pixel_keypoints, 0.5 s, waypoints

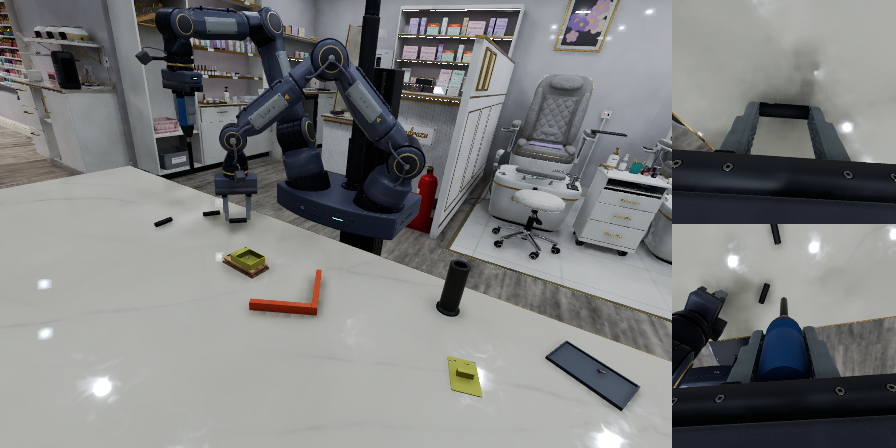R -413 -290 879, -8 90 43, -82 -31 48, 37. L -286 -25 929, -8 90 42, -94 7 -32, 48. Base. Camera 1192, 8 -90 -43

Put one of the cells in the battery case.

R345269500353342511348341490 L399404448391466466411469437 B500500500
